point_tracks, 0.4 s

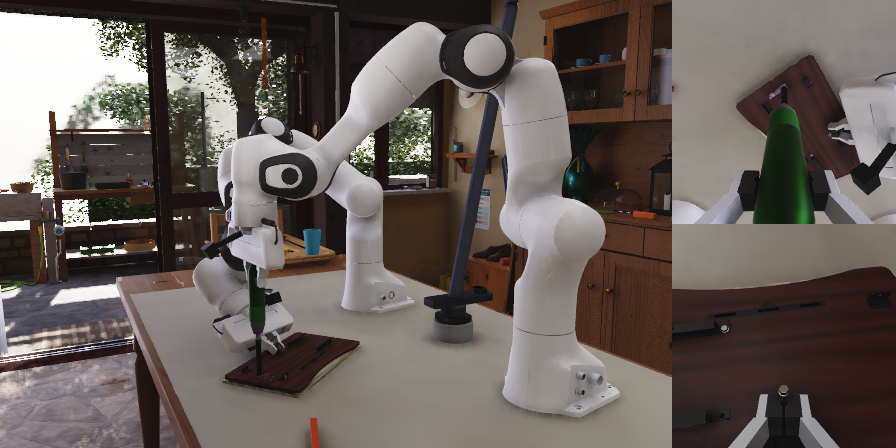R -137 281 1312, 69 60 -40, -57 11 -81, 2. L -160 109 1154, 0 99 12, -50 -10 86, 33. Camera 487, -1 -99 -14
0: (242.0, 311.3, 1.360)
1: (277.9, 345.0, 1.321)
2: (271.7, 347.7, 1.303)
10: (254.0, 218.1, 1.139)
11: (250.4, 275.2, 1.176)
12: (260.5, 280.0, 1.131)

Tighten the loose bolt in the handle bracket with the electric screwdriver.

0: (242.4, 312.4, 1.361)
1: (278.0, 346.2, 1.321)
2: (272.3, 348.7, 1.305)
10: (254.2, 221.8, 1.140)
11: (253.5, 280.2, 1.163)
12: (257.4, 282.1, 1.146)
